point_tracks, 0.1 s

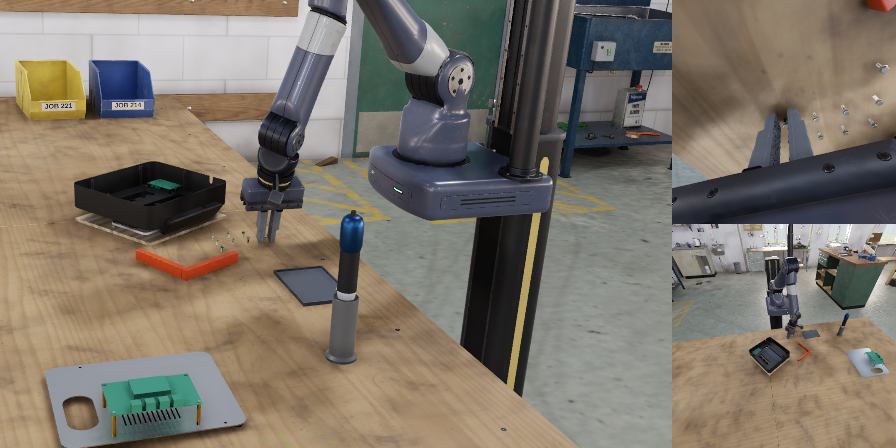R -136 22 1843, -17 83 54, -92 6 -38, 11. Base. Camera 664, 8 -94 -33
0: (273.2, 181.7, 1.778)
1: (272.7, 233.5, 1.849)
2: (257.5, 234.6, 1.837)
base: (0.000, 0.000, 0.000)

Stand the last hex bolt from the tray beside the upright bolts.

0: (273.9, 178.6, 1.774)
1: (273.3, 230.8, 1.844)
2: (258.1, 231.8, 1.833)
